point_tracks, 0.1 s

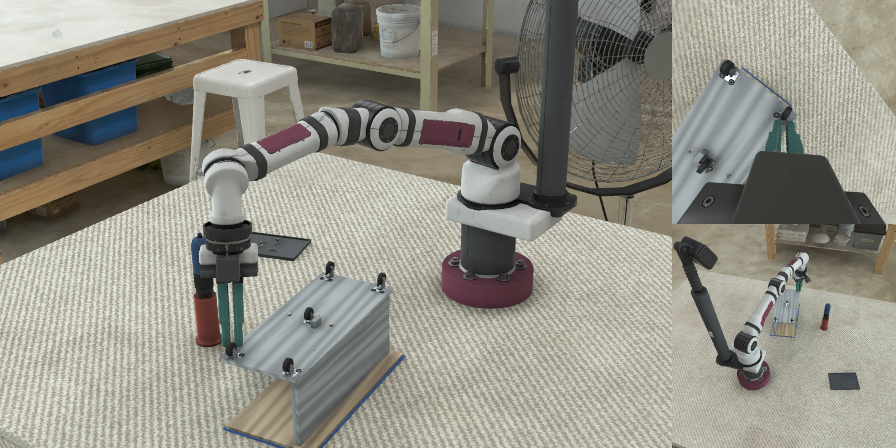R -151 166 1455, 1 97 26, -100 3 -5, 6. Camera 887, -3 -91 -41
0: (228.0, 258.0, 1.424)
1: (240.5, 336.5, 1.456)
2: (222.5, 337.1, 1.454)

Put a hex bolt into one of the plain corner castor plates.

0: (228.1, 259.2, 1.425)
1: (239.7, 337.6, 1.456)
2: (223.3, 338.2, 1.455)
